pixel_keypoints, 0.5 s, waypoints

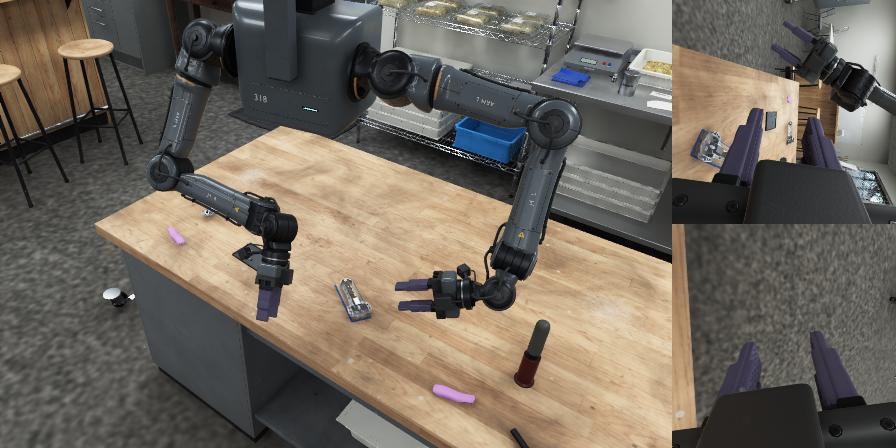R -164 214 1282, -15 99 4, -24 0 -97, 47. L 150 162 1207, -94 8 33, -18 -94 -29, 38. Base. Camera 1077, 2 -81 -59

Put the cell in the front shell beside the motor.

R438558500 L637597455580605477590647445 B500500500
